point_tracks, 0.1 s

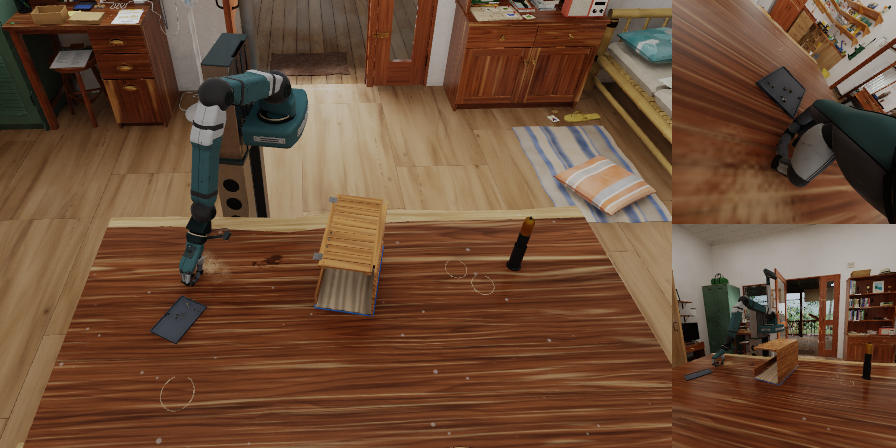R -452 186 1666, -3 76 65, -42 58 -70, 0, tips 18 38 106, 19 51 108, 7 43 72. Base. Camera 1282, 1 -73 -69
0: (188.3, 254.1, 1.588)
1: (195.8, 279.0, 1.673)
2: (192.0, 283.1, 1.659)
3: (0.018, 0.038, 0.106)
4: (0.019, 0.051, 0.108)
5: (0.007, 0.043, 0.072)
base: (0.000, 0.000, 0.000)

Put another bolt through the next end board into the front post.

4: (0.019, 0.050, 0.107)
